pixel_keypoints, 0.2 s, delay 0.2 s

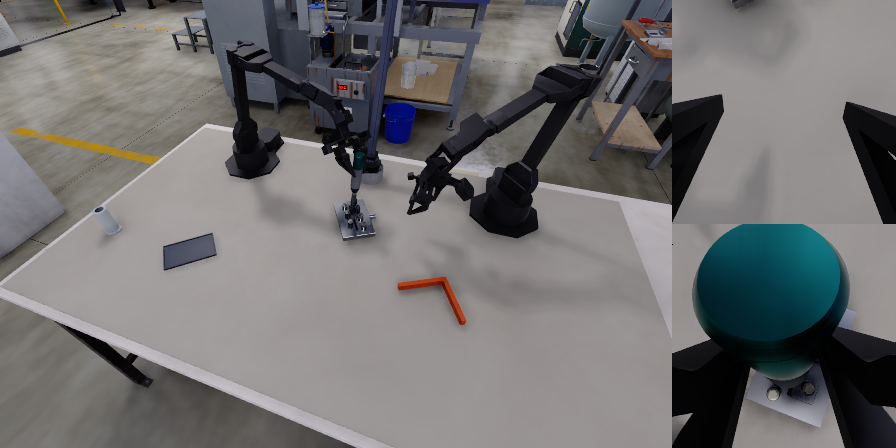R 64 -153 942, 35 92 18, -83 40 -38, 31. L 224 -56 932, -28 60 75, 34 -67 67, 66. Camera 738, -2 -71 -71

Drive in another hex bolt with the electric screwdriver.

R504353490524409485514416490
